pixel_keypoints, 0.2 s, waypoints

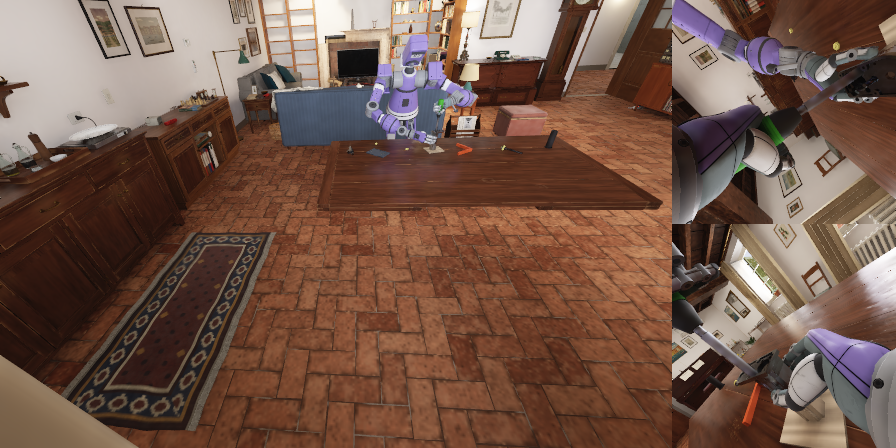R 689 -612 1978, 97 6 25, 17 57 -80, 30, tips 15 26 124, 21 71 125, 4 72 125, -12 72 123. L 674 -730 1839, -33 68 -65, 92 6 -40, 0, tips 17 -39 124, 18 -46 124, 6 -40 74, -10 -39 71. Base. Camera 1571, -5 -80 -59

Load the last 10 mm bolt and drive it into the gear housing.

R581366500595369496596370504t500516496i499490497m500497499r500498500 L602323501602334501599334501t504472487i505525486m500499496r500499496 B500500500
